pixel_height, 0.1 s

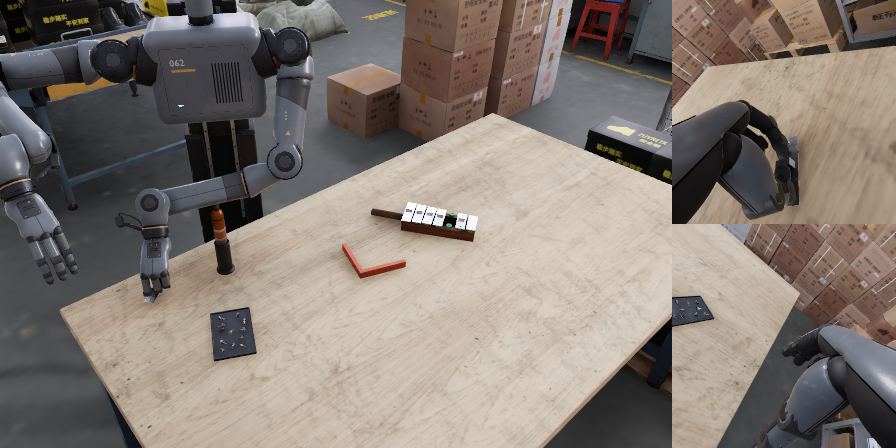R -574 732 890, 0 100 0, 63 0 -77, 96, tips 17 -13 122, 29 106 123, 6 107 125, -18 107 121. L -457 973 1044, 0 100 0, -16 0 99, 0, tips 17 -35 107, 25 -54 109, 6 -44 65, -13 -42 58. Base. Camera 991, 0 59 81, 100 1 0

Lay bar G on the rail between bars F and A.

Rt500500500i500500500m500500500r500500500 L155287028t501496499i500503498m500500499r500499499 B500500500
